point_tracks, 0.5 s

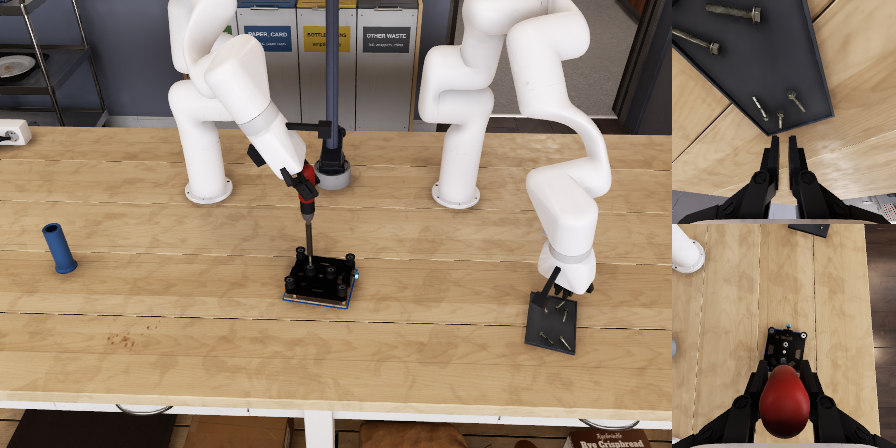R -57 -81 1156, 51 69 52, -4 62 -78, 34. L 471 129 1227, 23 57 79, -71 -45 54, 10. Camera 936, -1 -78 -63
0: (270.6, 134.3, 1.093)
1: (306.7, 173.6, 1.177)
2: (304.5, 189.5, 1.134)
10: (567.6, 254.7, 1.133)
11: (556.9, 281.9, 1.235)
12: (570.1, 289.3, 1.219)

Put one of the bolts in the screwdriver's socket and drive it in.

0: (270.3, 134.0, 1.092)
1: (305.9, 178.1, 1.163)
2: (305.1, 184.0, 1.147)
10: (566.0, 259.6, 1.141)
11: (556.1, 286.5, 1.243)
12: (569.3, 293.7, 1.227)
